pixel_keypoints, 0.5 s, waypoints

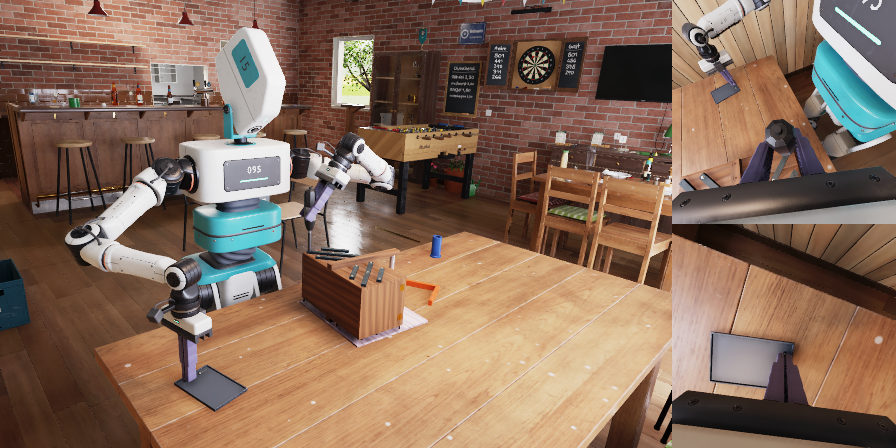R -349 357 1101, -5 95 30, -80 -21 56, 2. L -89 -27 1421, -54 84 -1, -44 -28 85, 34. Base. Camera 1457, 4 -95 -30

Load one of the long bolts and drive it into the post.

R352656498356725500353720496 L491438500468485497473490503 B500500500
